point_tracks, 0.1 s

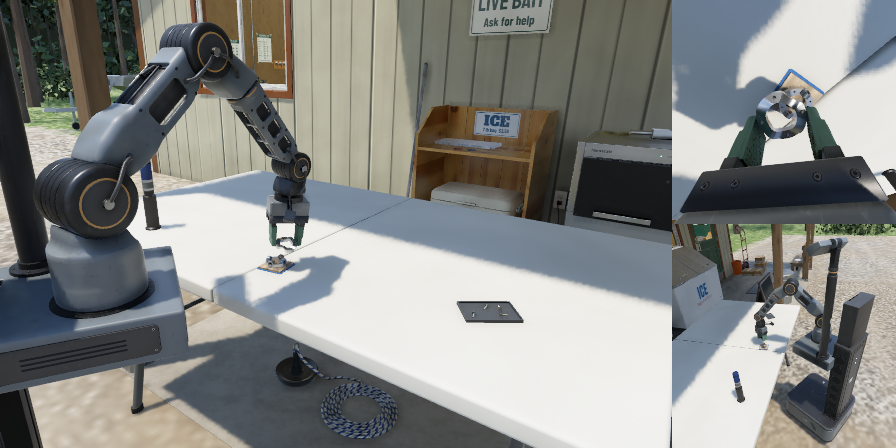R -126 37 1129, -11 94 33, -94 1 -33, 52. Base. Camera 475, 0 -95 -32
0: (288.0, 191.5, 1.089)
1: (298.5, 237.7, 1.140)
2: (270.0, 238.2, 1.117)
base: (0.000, 0.000, 0.000)

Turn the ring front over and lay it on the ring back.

0: (275.0, 194.4, 1.132)
1: (288.6, 241.3, 1.154)
2: (263.9, 242.5, 1.141)
base: (0.000, 0.000, 0.001)
